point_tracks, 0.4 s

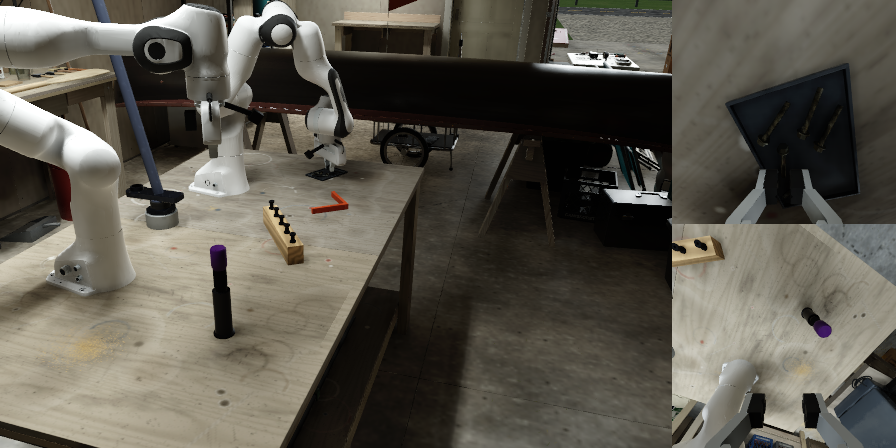R -261 -159 1219, -1 92 40, 21 39 -89, 31. L -24 -225 2285, -1 91 41, -49 -36 79, 10. Camera 1511, 2 -92 -40
0: (208.0, 90.8, 1.171)
1: (212.0, 144.6, 1.241)
2: (212.4, 151.2, 1.196)
10: (329.2, 137.0, 2.236)
11: (327.0, 165.3, 2.297)
12: (330.7, 167.4, 2.273)

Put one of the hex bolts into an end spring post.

0: (208.1, 90.8, 1.171)
1: (212.0, 144.5, 1.242)
2: (212.5, 151.2, 1.196)
10: (329.4, 139.2, 2.240)
11: (327.3, 167.5, 2.301)
12: (330.9, 169.6, 2.277)
